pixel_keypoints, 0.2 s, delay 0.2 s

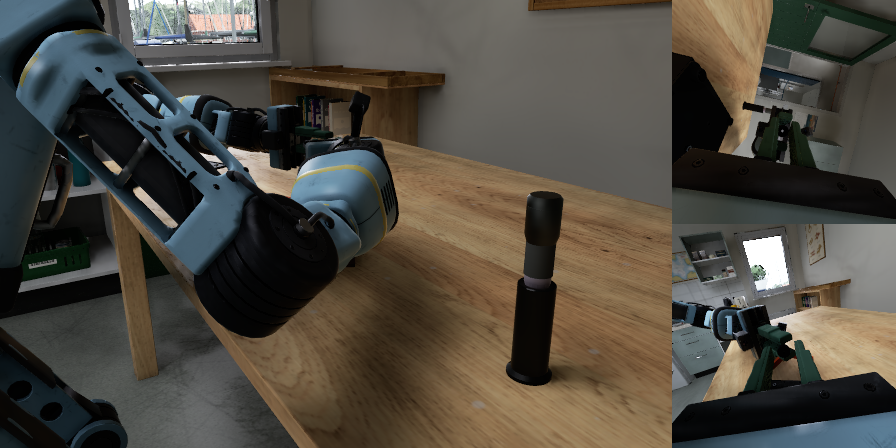R -13 -133 955, -23 -30 93, 97 -9 21, 30. L -19 -140 977, 75 19 -64, -2 -95 -31, 16. Base. Camera 356, -2 -95 -31

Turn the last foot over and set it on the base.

R510404493480384494505381493 L441367504487369507487386502 B500500500
